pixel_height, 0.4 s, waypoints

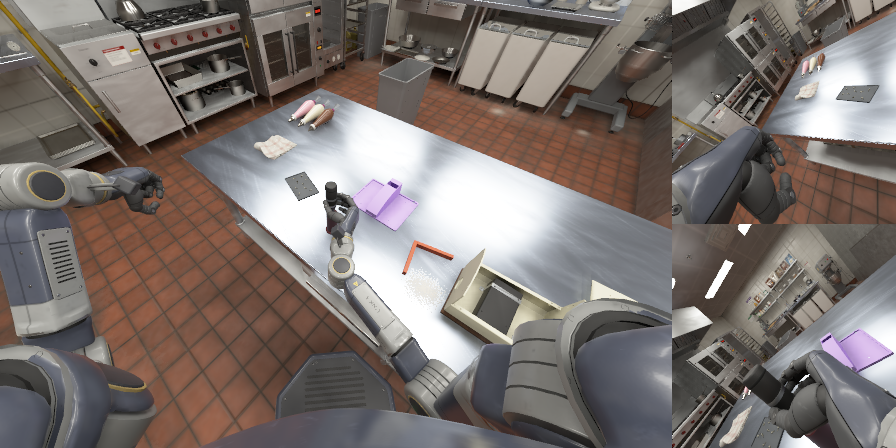R -9 511 469, -55 9 83, 83 -6 56, 29, tips 16 24 125, 21 68 125, 4 68 125, -13 65 122, -27 64 109. L -430 410 367, -1 99 14, 7 14 -99, 3, tips 18 -34 106, 18 -60 108, 6 -44 74, -10 -40 66, -21 -39 60. Base. Camera 672, 0 80 59, 100 0 0

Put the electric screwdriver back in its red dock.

R332199162500500500485t500508498i500495499m500497499r500499500l500500500 L159202263500500500499t500500500i500501500m500500499r500499499l500500500 B500500500
